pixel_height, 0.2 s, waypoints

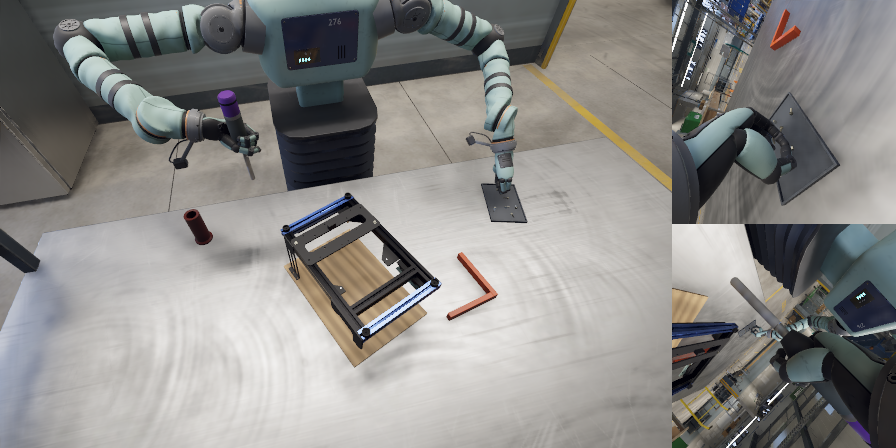R -177 442 572, 82 17 -55, 52 19 83, 0, tips 31 55 85, 16 28 62, 4 27 61. L 451 723 711, 20 98 1, -4 0 100, 0, tips 15 -35 89, 16 -45 92, 6 -37 56. Base. Camera 744, -3 77 64, 100 4 0

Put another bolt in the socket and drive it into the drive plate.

R257147302498499503500t498505497i502509484m500512485 L499190013500501499501t501498499i501503498m500500499 B500500500
